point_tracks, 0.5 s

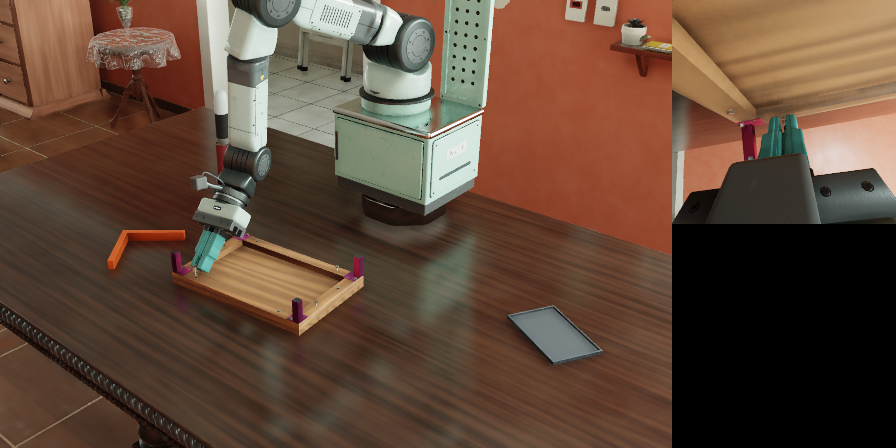R -256 76 1546, -37 90 -23, 84 21 -51, 6. Camera 815, 0 -89 -46
0: (225.7, 206.4, 1.573)
1: (195.6, 261.2, 1.552)
2: (205.9, 264.5, 1.539)

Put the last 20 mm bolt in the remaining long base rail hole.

0: (225.8, 207.6, 1.574)
1: (196.0, 262.5, 1.553)
2: (205.6, 265.6, 1.541)
